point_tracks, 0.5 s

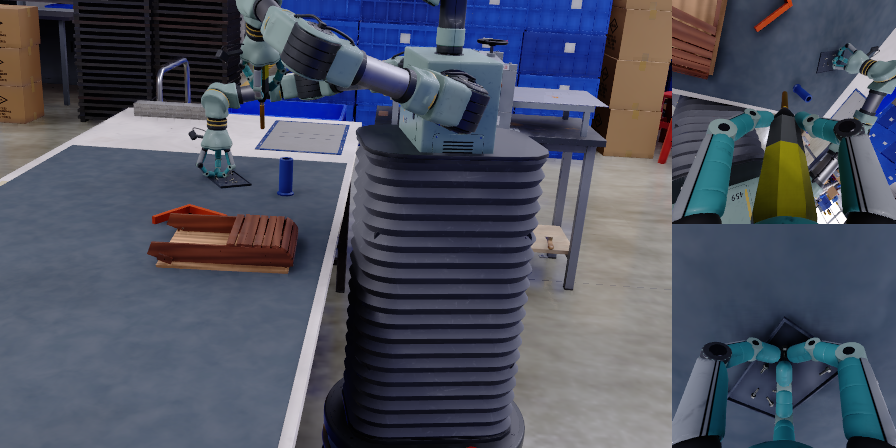R -362 -143 2325, -6 94 33, 84 -12 52, 10, tips 0 -13 131, 11 6 132, -11 7 132. L -174 -319 1801, -4 66 75, -81 -46 36, 27, tips 0 22 146, 19 -10 145, -19 -10 146. Base. Camera 652, 5 -94 -33
0: (215.9, 137.1, 2.286)
1: (210.8, 176.4, 2.318)
2: (220.0, 175.5, 2.333)
3: (0.000, -0.013, 0.131)
4: (0.011, 0.006, 0.132)
5: (-0.011, 0.007, 0.132)
10: (259.3, 44.2, 1.711)
11: (253.1, 83.0, 1.810)
12: (268.8, 91.0, 1.793)
13: (0.000, 0.022, 0.146)
14: (0.019, -0.010, 0.145)
15: (-0.019, -0.010, 0.146)
base: (0.000, 0.000, 0.000)

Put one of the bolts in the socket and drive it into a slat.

0: (215.8, 138.4, 2.287)
1: (212.6, 177.5, 2.322)
2: (218.7, 176.8, 2.332)
3: (0.000, -0.009, 0.130)
4: (0.006, 0.003, 0.129)
5: (-0.006, 0.004, 0.129)
10: (259.3, 43.7, 1.711)
11: (255.5, 83.8, 1.807)
12: (266.4, 89.3, 1.795)
13: (0.000, -0.008, 0.128)
14: (-0.010, 0.011, 0.124)
15: (0.010, 0.013, 0.123)
